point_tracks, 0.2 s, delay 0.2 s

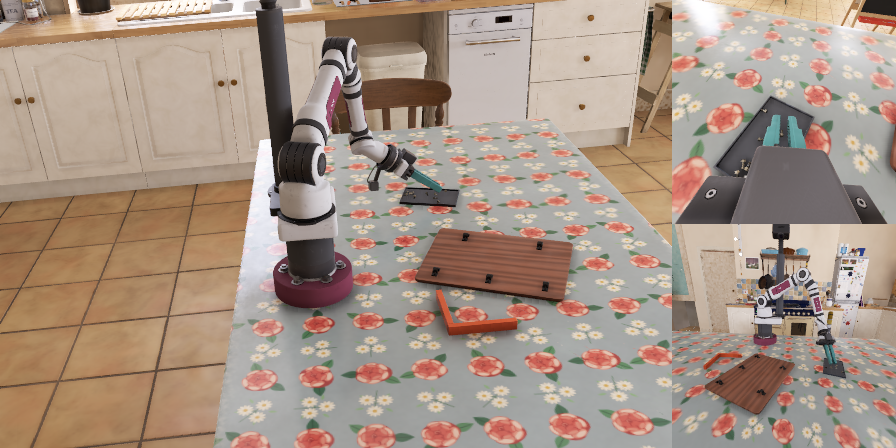R 262 -99 1860, 82 43 38, 18 44 -88, 10. Camera 819, -7 -89 -46
0: (399.1, 164.2, 1.814)
1: (433.0, 183.1, 1.873)
2: (436.5, 187.6, 1.847)

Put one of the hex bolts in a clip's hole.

0: (398.4, 167.7, 1.819)
1: (432.2, 186.3, 1.879)
2: (435.8, 190.9, 1.852)
